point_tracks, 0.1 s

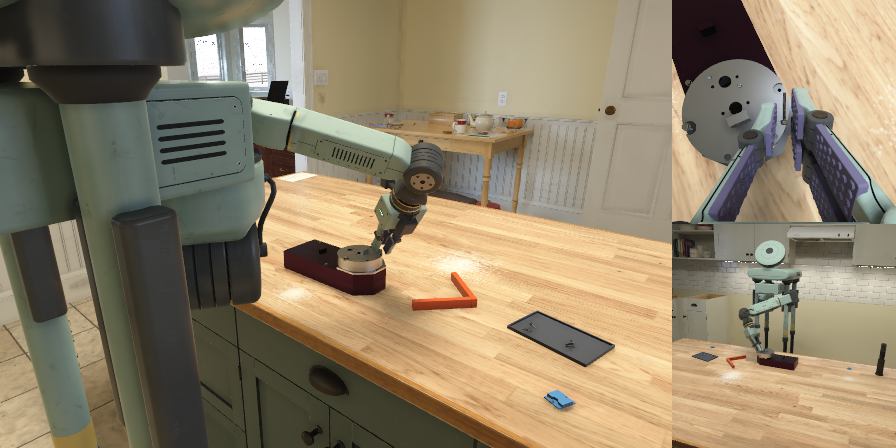R 101 41 1012, -23 57 79, 92 -13 36, 12. Base. Camera 1222, -1 -95 -32
0: (399.1, 209.2, 0.918)
1: (374.1, 242.9, 1.006)
2: (387.1, 240.8, 1.018)
base: (0.000, 0.000, 0.000)

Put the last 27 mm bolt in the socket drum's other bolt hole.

0: (403.1, 217.8, 0.907)
1: (374.8, 243.9, 1.003)
2: (387.8, 241.8, 1.015)
